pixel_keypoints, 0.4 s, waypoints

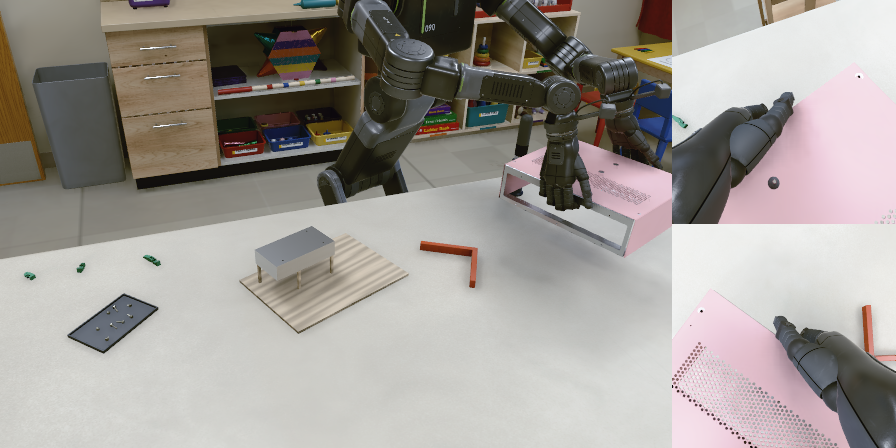R 524 -68 1272, 65 48 59, -47 86 -18, 0, tips 63 97 79, 22 75 101, 5 73 104, -13 68 99, -32 64 86. L 645 -109 1358, -27 96 3, -79 -20 -58, 0, tips 63 -96 79, 23 -75 100, 5 -73 104, -12 -68 99, -31 -64 87. Base. Camera 792, 0 -85 -52

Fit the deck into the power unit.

R721402498746443499742455499t500500500i500498499m500500500r500500500l500499500 L797348498780424499785427499i500502499m500500500r500500500l501501499 B448395600
